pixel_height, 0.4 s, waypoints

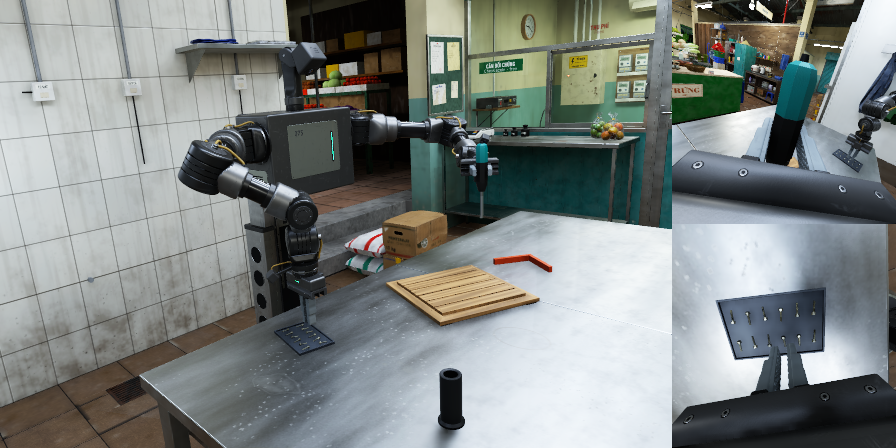R -106 545 1170, 0 100 0, -61 0 80, 10. L 406 251 1448, -19 0 -98, -98 0 19, 32. Base. Camera 588, -2 25 97, 100 7 0

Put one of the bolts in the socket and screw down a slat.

R309321032500500500500 L481171338500498500468 B500500501
